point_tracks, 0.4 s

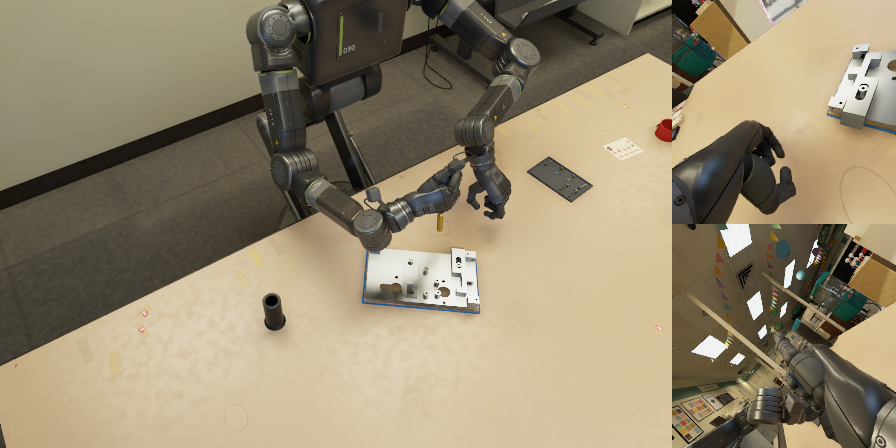R 243 -132 1145, 41 -82 40, 86 20 -47, 0, tips 67 94 79, 22 43 80, 5 36 75, -11 32 71, -28 41 75. L 364 -30 1343, -13 59 80, -77 -57 30, 5, tips 17 -32 107, 18 -62 108, 6 -44 74, -10 -41 66, -21 -39 59. Base. Camera 1057, 0 -64 -77
0: (429.0, 206.3, 1.097)
1: (443.7, 160.5, 1.149)
2: (452.7, 161.9, 1.140)
3: (0.067, 0.094, 0.079)
4: (0.022, 0.043, 0.080)
5: (0.005, 0.036, 0.075)
6: (-0.011, 0.032, 0.071)
7: (-0.028, 0.041, 0.075)
10: (497.4, 179.9, 1.248)
11: (475.5, 208.4, 1.347)
12: (484.0, 214.0, 1.339)
13: (0.017, -0.032, 0.107)
14: (0.018, -0.062, 0.108)
15: (0.006, -0.044, 0.074)
16: (-0.010, -0.041, 0.066)
17: (-0.021, -0.039, 0.059)
base: (0.000, 0.000, 0.000)

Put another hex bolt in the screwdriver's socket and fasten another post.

0: (437.3, 186.8, 1.124)
1: (437.3, 138.1, 1.172)
2: (446.2, 137.0, 1.163)
3: (0.064, 0.096, 0.080)
4: (0.022, 0.042, 0.076)
5: (0.005, 0.037, 0.069)
6: (-0.011, 0.033, 0.066)
7: (-0.028, 0.041, 0.073)
10: (532.5, 167.3, 1.270)
11: (509.5, 196.7, 1.369)
12: (518.1, 202.0, 1.361)
13: (0.017, -0.033, 0.107)
14: (0.018, -0.061, 0.107)
16: (-0.010, -0.040, 0.065)
